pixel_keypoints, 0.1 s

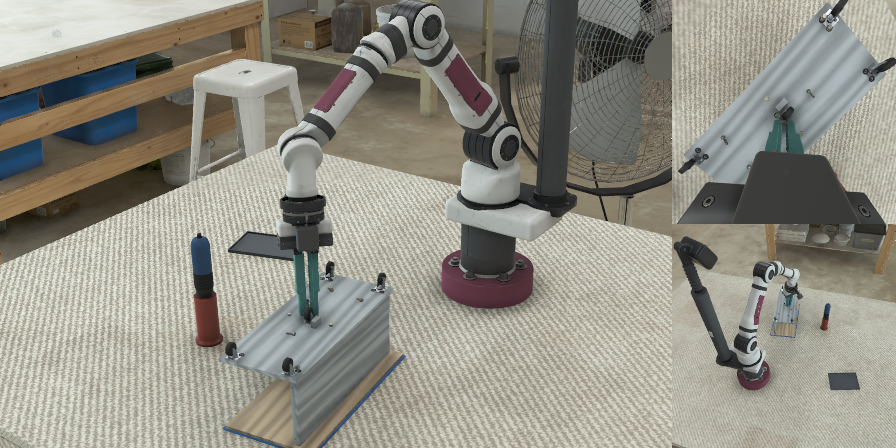R -43 128 1545, 5 97 22, -98 8 -16, 6. Camera 887, -3 -91 -41

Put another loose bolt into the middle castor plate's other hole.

R468510500479621500465624500
